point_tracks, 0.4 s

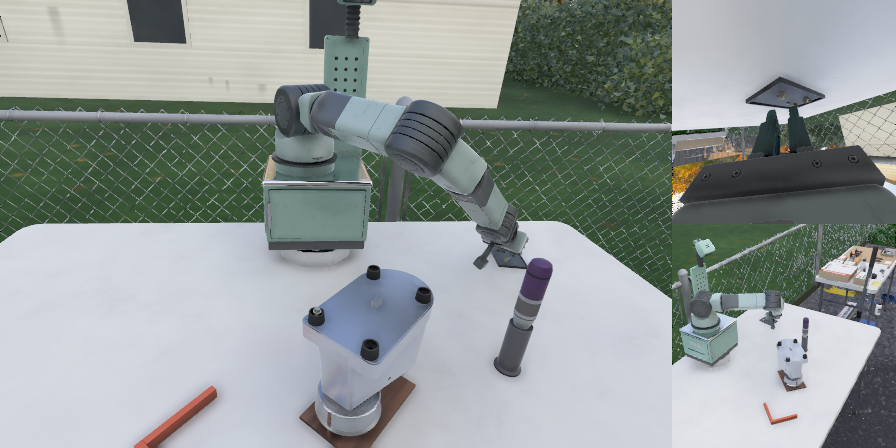R 466 68 1020, 49 34 80, -73 -33 59, 17. Camera 551, 4 -89 -45
0: (502.0, 234.3, 0.924)
1: (515.2, 250.9, 1.009)
2: (501.5, 245.8, 1.031)

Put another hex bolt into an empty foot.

0: (501.2, 235.5, 0.926)
1: (514.6, 252.0, 1.011)
2: (501.0, 246.9, 1.033)
